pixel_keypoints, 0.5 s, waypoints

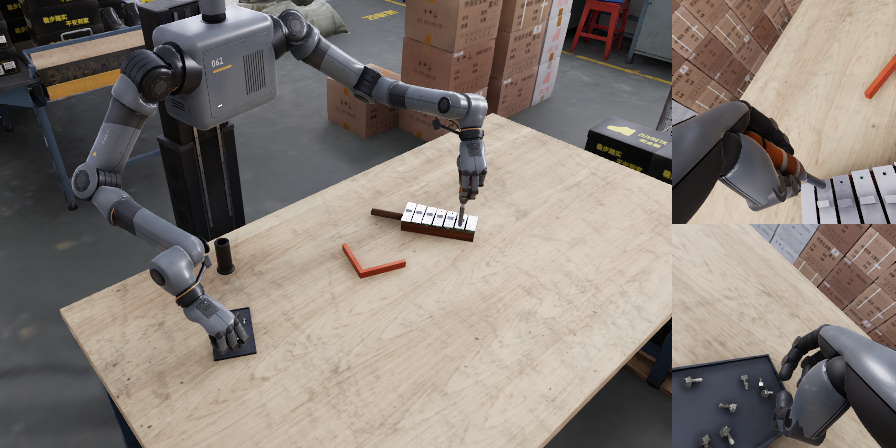R -239 272 1267, 11 82 56, 80 26 -54, 3, tips 17 33 108, 25 60 109, 6 44 75, -13 40 67. L 348 -89 1525, 2 80 60, -6 -60 80, 22, tips 16 -27 123, 25 -65 124, 6 -65 124, -14 -43 56. Base. Camera 991, -1 -81 -59

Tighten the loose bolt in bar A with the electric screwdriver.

R381620500391677499396681501t500500500i500500500m500500500r500500500 L632393497626446494628455502t504467487i499515495m500515493r500500500 B500500500
